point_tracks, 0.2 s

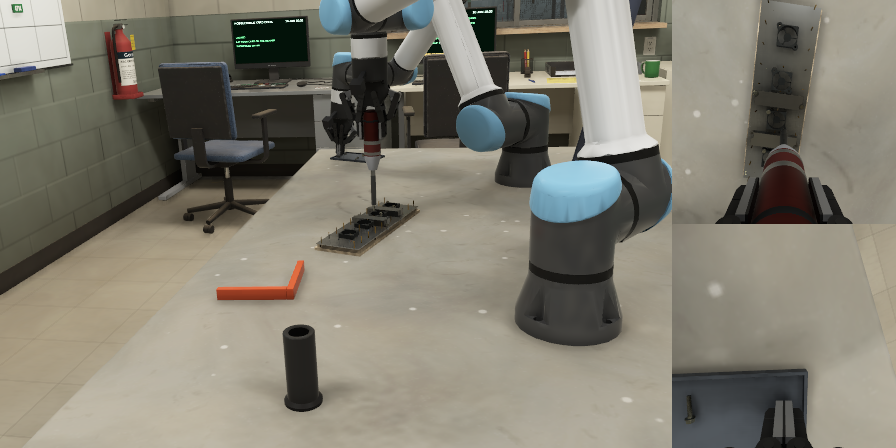R 14 -244 2145, -5 93 37, -84 -24 49, 0. L 76 -205 1435, 5 95 31, -93 -7 35, 36. Camera 463, -5 -95 -31
0: (341.4, 110.0, 2.101)
1: (341.9, 147.6, 2.140)
2: (336.6, 146.4, 2.150)
10: (368.8, 70.3, 1.397)
11: (358.2, 127.1, 1.445)
12: (383.1, 127.6, 1.425)

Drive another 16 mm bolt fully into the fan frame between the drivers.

0: (341.1, 109.9, 2.101)
1: (342.3, 147.7, 2.139)
2: (335.7, 146.2, 2.152)
10: (368.8, 69.8, 1.397)
11: (360.3, 126.6, 1.443)
12: (381.0, 127.0, 1.426)
